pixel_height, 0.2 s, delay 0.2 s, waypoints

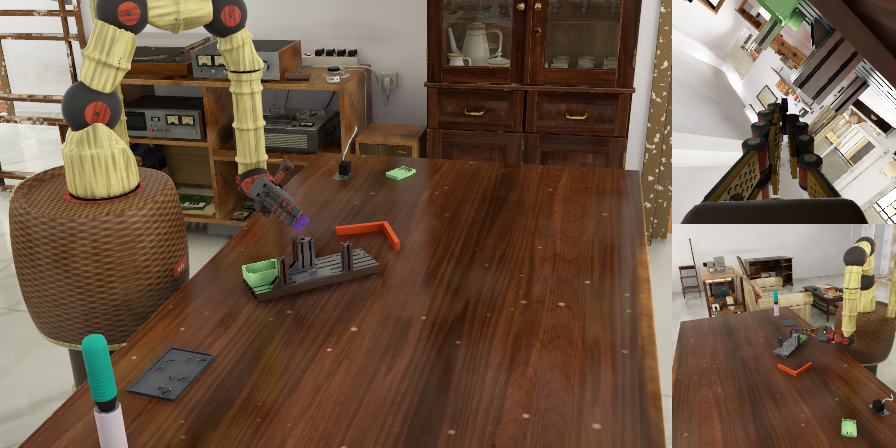R -120 683 1655, 42 0 -91, 67 68 31, 5. Base. Camera 809, -2 39 92, 100 4 0

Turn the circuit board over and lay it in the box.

R294214131526500443495 B500499500
